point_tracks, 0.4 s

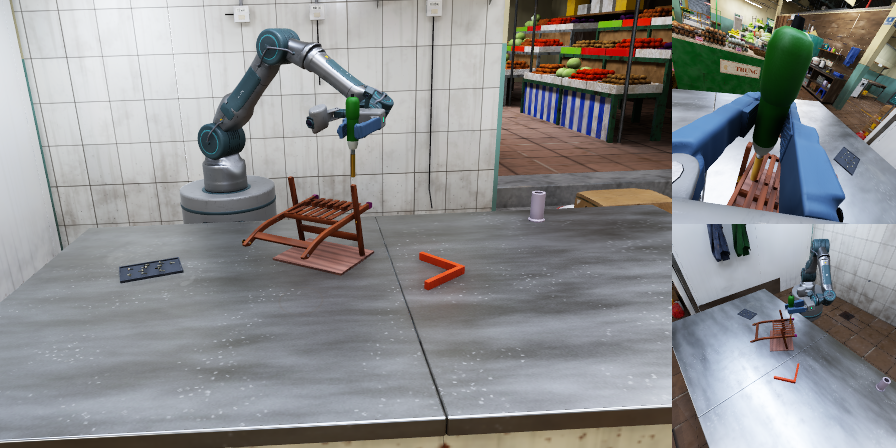R 21 -226 1318, -38 41 -83, -92 -11 37, 25. Base. Camera 534, -3 -95 -32
0: (360.3, 118.1, 1.418)
1: (352.3, 130.5, 1.310)
2: (335.0, 129.7, 1.327)
base: (0.000, 0.000, 0.000)

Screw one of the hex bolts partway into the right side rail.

0: (360.3, 129.3, 1.428)
1: (347.5, 142.3, 1.324)
2: (339.9, 142.0, 1.332)
